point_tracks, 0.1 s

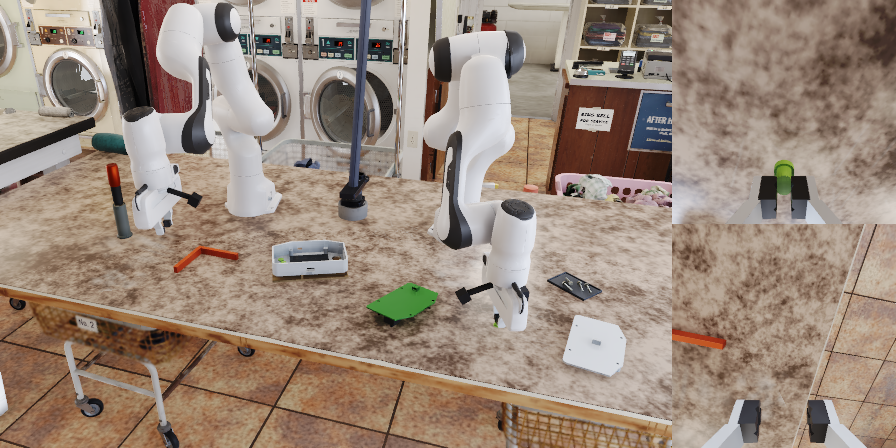R -423 4 1372, 8 91 42, -12 42 -90, 30. L 378 219 1287, -1 90 44, -7 -44 90, 9. Camera 808, 0 -90 -44
0: (152.6, 178.8, 1.322)
1: (167.0, 220.3, 1.394)
2: (158.9, 229.0, 1.349)
10: (506.0, 273.1, 1.234)
11: (496.7, 314.0, 1.300)
12: (500.7, 321.3, 1.275)

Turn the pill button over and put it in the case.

0: (157.8, 175.9, 1.319)
1: (179.4, 217.4, 1.385)
2: (168.5, 226.1, 1.342)
10: (503.1, 263.7, 1.229)
11: (490.6, 304.8, 1.295)
12: (494.7, 311.6, 1.272)
